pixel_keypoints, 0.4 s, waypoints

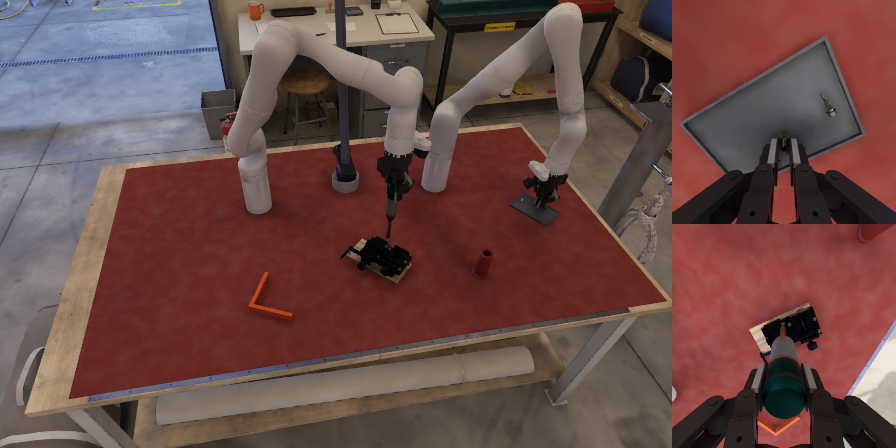R 161 -94 1226, 1 70 71, 50 61 -61, 33. L 729 -82 1573, 0 70 71, -22 -69 69, 11. Camera 1093, 0 -70 -71

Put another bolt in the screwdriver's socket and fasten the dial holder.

R561396500554445491558451508 L713426500700462498703468503
